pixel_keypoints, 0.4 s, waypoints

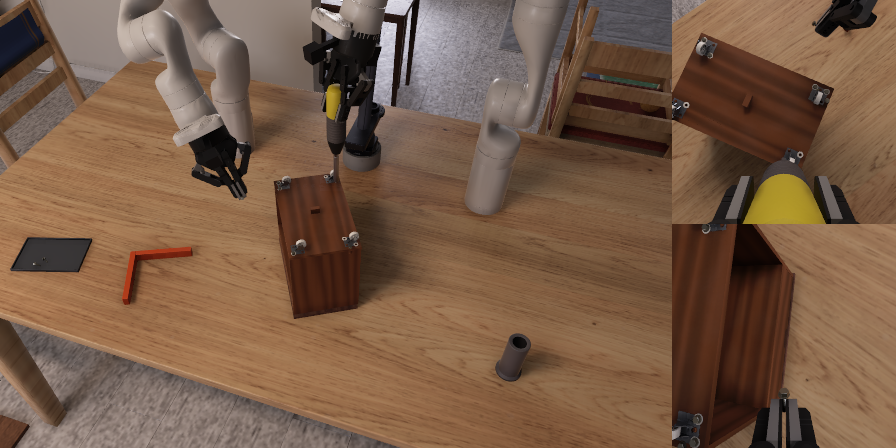R -193 -73 1118, 39 78 49, -90 43 2, 2. L 0 -218 1052, -26 79 55, -58 -59 57, 37. Camera 967, 1 -70 -71

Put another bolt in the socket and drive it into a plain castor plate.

R409359500444433497439440491 L517231502492316499506333506
